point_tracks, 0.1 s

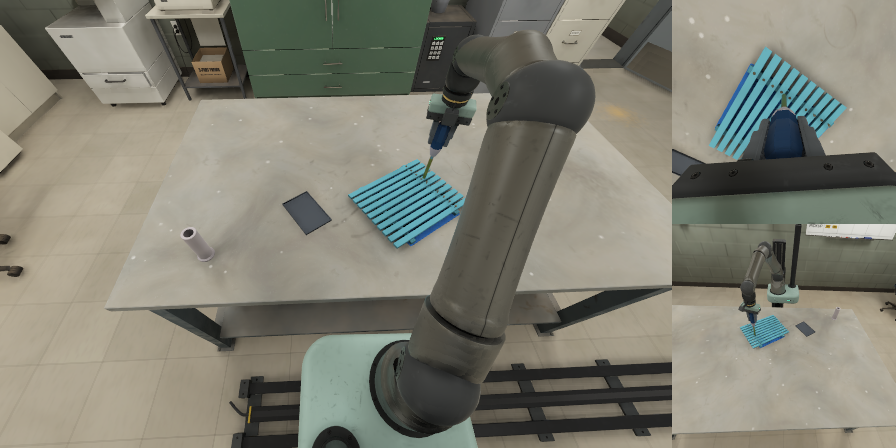R 298 -243 760, 0 57 82, 96 23 -15, 33. Base. Camera 670, 0 -57 -82
0: (453.2, 99.8, 0.661)
1: (428.3, 137.6, 0.764)
2: (447.0, 140.9, 0.756)
base: (0.000, 0.000, 0.000)

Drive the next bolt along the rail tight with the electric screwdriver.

0: (457.3, 101.8, 0.655)
1: (433.4, 140.0, 0.757)
2: (448.8, 142.8, 0.751)
